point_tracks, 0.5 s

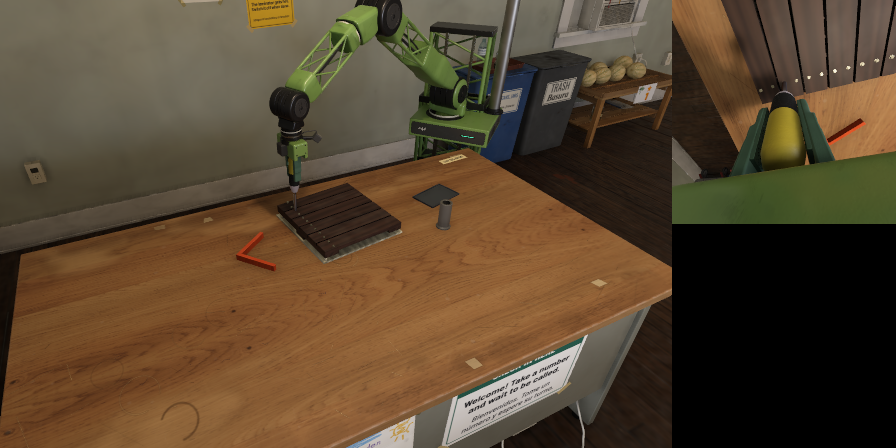R -133 -146 1493, 0 83 56, 54 47 -69, 33. Base. Camera 876, -1 -83 -56
0: (291.0, 142.3, 1.425)
1: (289.3, 173.8, 1.511)
2: (297.3, 180.5, 1.475)
base: (0.000, 0.000, 0.000)

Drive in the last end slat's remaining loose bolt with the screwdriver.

0: (291.0, 141.3, 1.423)
1: (291.7, 175.0, 1.498)
2: (294.7, 177.5, 1.484)
